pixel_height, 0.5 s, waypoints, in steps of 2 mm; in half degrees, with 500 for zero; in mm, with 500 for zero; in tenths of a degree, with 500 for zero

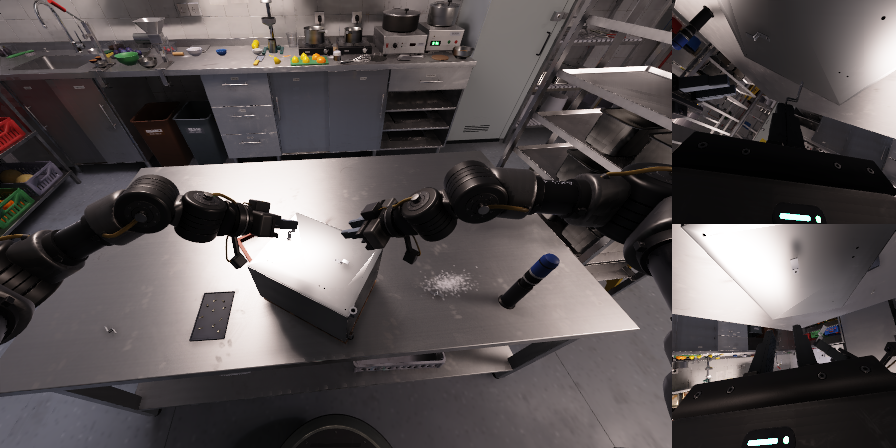R 36 455 410, -62 66 43, -52 7 -85, 25. L -108 453 422, 66 60 46, -73 35 58, 0. Base. Camera 1512, 0 73 68, 100 0 0

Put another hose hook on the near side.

R348221533463543549500 L327211537495490480500 B500500500
